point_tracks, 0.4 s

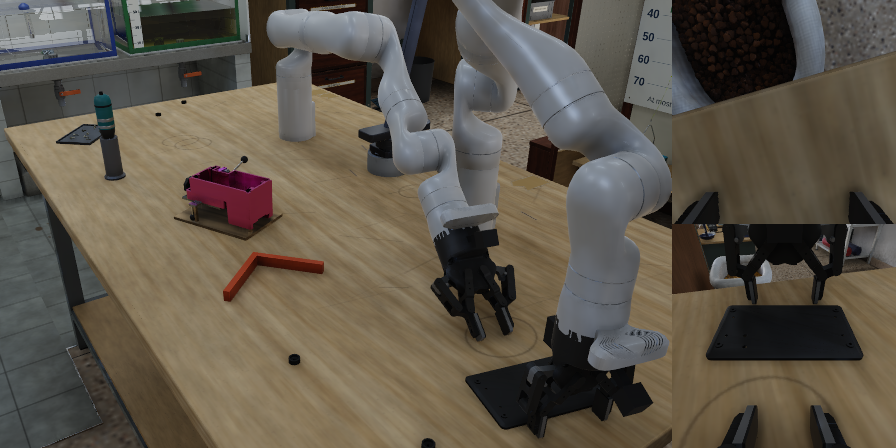R 228 145 953, 26 86 -43, -95 14 -28, 39. L 288 239 792, 0 89 45, -95 14 -28, 85. Camera 586, 0 -89 -46
0: (460.8, 249.1, 1.005)
1: (505.8, 316.8, 0.961)
2: (470.9, 324.2, 0.945)
10: (585.8, 337.5, 0.738)
11: (531.6, 426.1, 0.778)
12: (604.1, 406.9, 0.807)

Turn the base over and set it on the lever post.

0: (460.7, 249.4, 1.005)
1: (505.5, 317.2, 0.961)
2: (470.7, 324.6, 0.945)
10: (573.3, 325.9, 0.758)
11: (521.0, 412.9, 0.797)
12: (592.1, 394.6, 0.827)
